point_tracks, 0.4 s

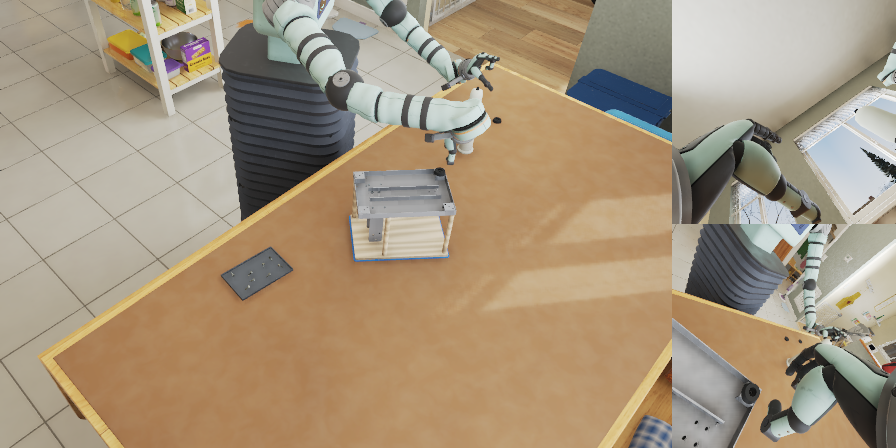R 269 -166 1437, 0 70 72, 5 -72 69, 24, tips 13 14 90, 13 64 91, 5 36 62. L 461 -440 1744, 50 63 -60, -1 69 72, 60, tips 12 10 103, 12 -89 104, 5 -37 62. Base. Camera 1892, 1 -69 -72
0: (453.5, 113.0, 1.351)
1: (447.2, 160.1, 1.422)
2: (445.6, 148.5, 1.452)
3: (0.013, 0.014, 0.090)
4: (0.013, 0.064, 0.091)
5: (0.005, 0.036, 0.062)
10: (466.6, 53.8, 1.816)
11: (489.9, 84.4, 1.773)
12: (495.4, 60.4, 1.715)
13: (0.012, 0.010, 0.103)
14: (0.012, -0.089, 0.104)
15: (0.005, -0.037, 0.062)
base: (0.000, 0.000, 0.000)

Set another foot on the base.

0: (453.5, 113.1, 1.351)
1: (447.2, 160.2, 1.421)
2: (445.7, 148.5, 1.452)
10: (460.7, 40.2, 1.782)
11: (480.6, 75.6, 1.759)
12: (488.2, 55.3, 1.696)
13: (0.013, 0.005, 0.104)
14: (0.012, -0.084, 0.105)
